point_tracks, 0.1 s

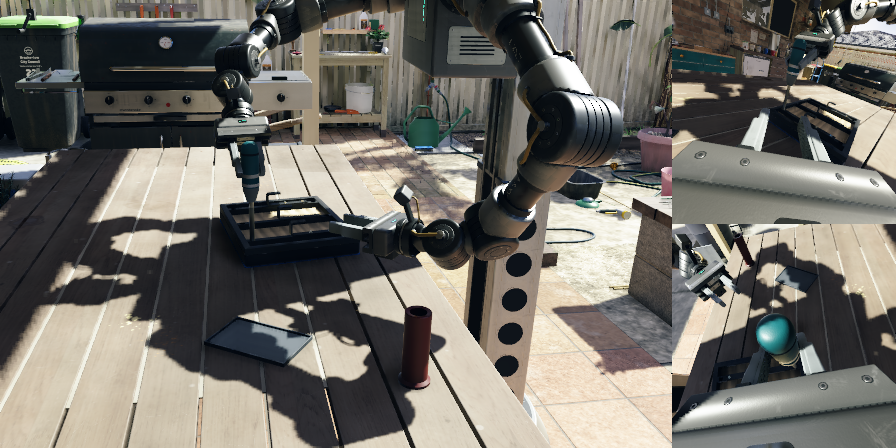R -174 -110 1317, 24 85 -46, -94 10 -32, 36. L 13 -1 1211, -85 -17 50, 53 -29 80, 40. Base. Camera 543, 2 -94 -34
0: (238.9, 122.7, 1.372)
1: (262.9, 168.0, 1.326)
2: (235.7, 170.0, 1.308)
10: (399.7, 234.2, 1.151)
11: (350.1, 218.0, 1.235)
12: (333.3, 227.3, 1.187)
base: (0.000, 0.000, 0.000)

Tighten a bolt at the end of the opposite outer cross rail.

0: (238.9, 122.5, 1.372)
1: (260.6, 168.1, 1.325)
2: (238.1, 169.8, 1.310)
10: (399.8, 234.2, 1.152)
11: (350.2, 217.9, 1.235)
12: (333.4, 227.2, 1.187)
